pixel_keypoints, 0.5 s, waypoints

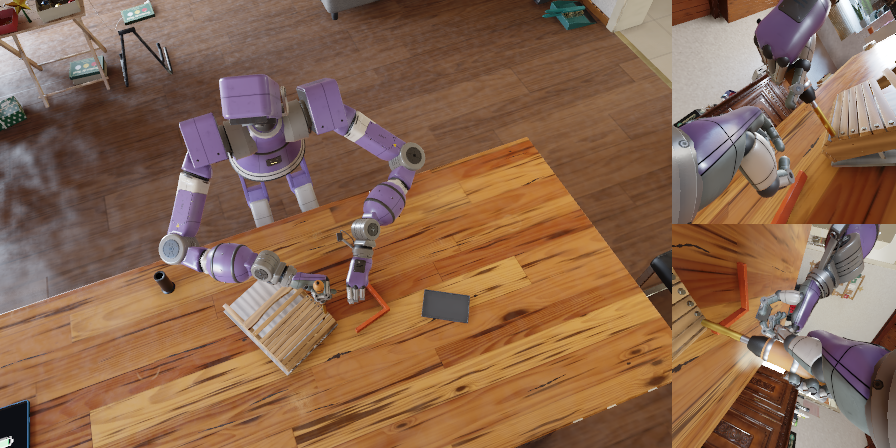R -20 246 1547, 48 86 -16, 86 -43 26, 0, tips 66 96 78, 21 32 75, 5 28 62, -11 27 52. L 54 235 1663, -1 85 52, 19 -51 84, 2, tips 18 -34 106, 18 -60 107, 7 -43 74, -10 -40 66. Base. Camera 2397, -7 -53 -84

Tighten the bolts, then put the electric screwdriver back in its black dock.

R473573502489630502495625502t497500502i500500495m501502497r500502498 L517564501517607503516615498t500500500i500500500m500500500r500500500 B500500500
